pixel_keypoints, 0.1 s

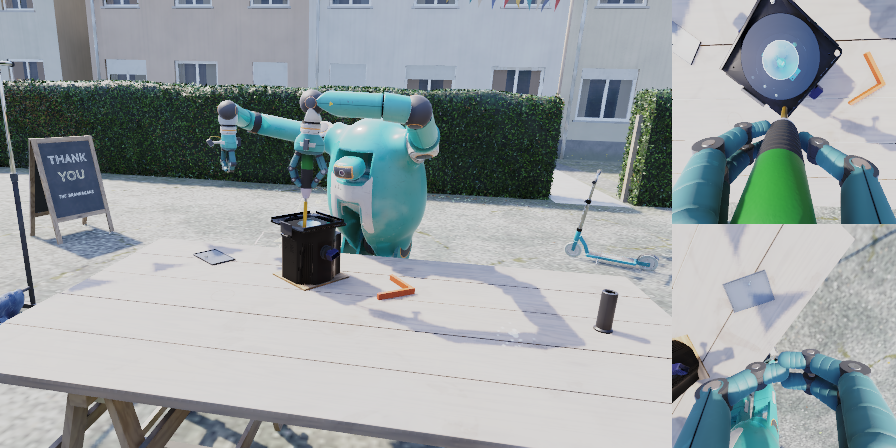R -411 -199 1804, -3 96 26, -49 -24 84, 0, tips 0 -4 128, 12 3 129, -12 4 130. L -87 -123 1401, -8 96 26, 97 14 -21, 26, tips 0 22 144, 12 -22 146, -12 -21 146. Base. Camera 587, 3 -97 -26

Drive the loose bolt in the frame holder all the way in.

R393375500t500502498i500499499m500498499 L473375499476437500466435498t500479491i500518493m500514496 B500500500
